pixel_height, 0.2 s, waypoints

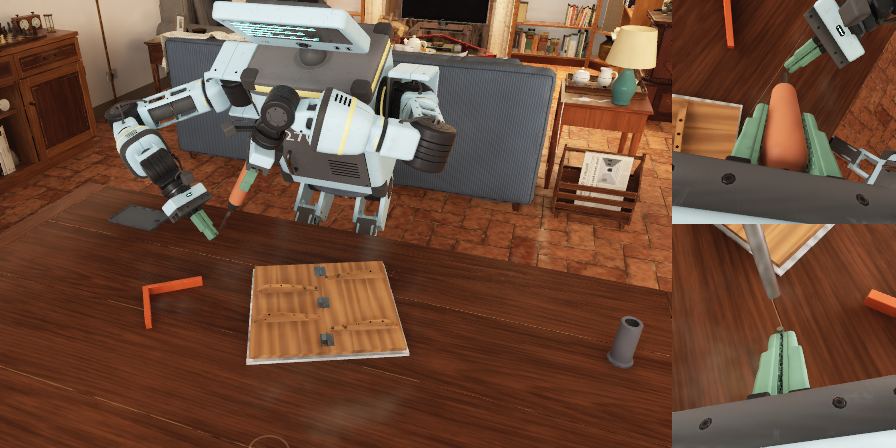R -304 718 1209, 61 71 -35, -50 1 -86, 2. L -197 540 1146, -43 87 24, -5 -29 96, 32. Base. Camera 784, 0 50 87, 100 -1 0

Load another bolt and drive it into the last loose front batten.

R213234066498499498498 L243181237500501501469 B500500500
